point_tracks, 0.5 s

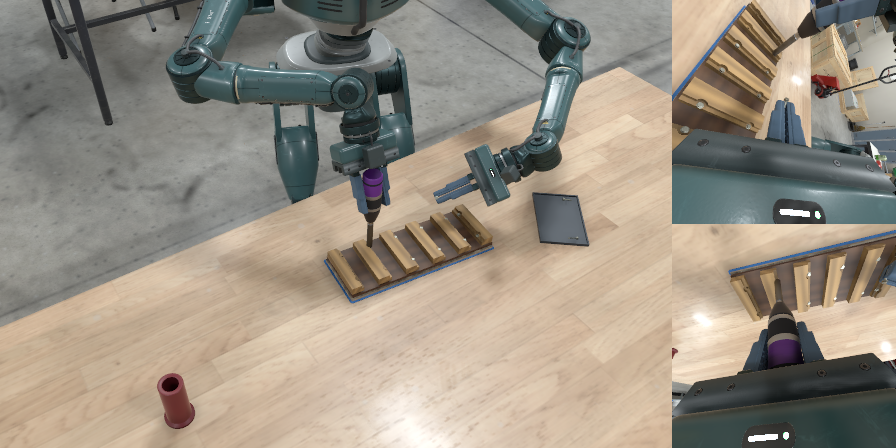R 68 -39 1192, 19 91 38, 88 -33 34, 36. L 206 -54 1294, -89 40 21, -39 -92 8, 2. Base. Camera 949, 1 -72 -70
0: (361.1, 137.9, 1.147)
1: (359.1, 206.3, 1.183)
2: (385.9, 196.4, 1.202)
10: (497.8, 169.6, 1.269)
11: (437.8, 190.1, 1.295)
12: (442.3, 200.3, 1.293)
base: (0.000, 0.000, 0.000)

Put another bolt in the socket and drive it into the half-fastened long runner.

0: (360.9, 141.2, 1.151)
1: (367.7, 206.0, 1.194)
2: (377.2, 202.5, 1.201)
10: (468.5, 177.0, 1.293)
11: (407.1, 184.1, 1.298)
12: (409.7, 192.7, 1.284)
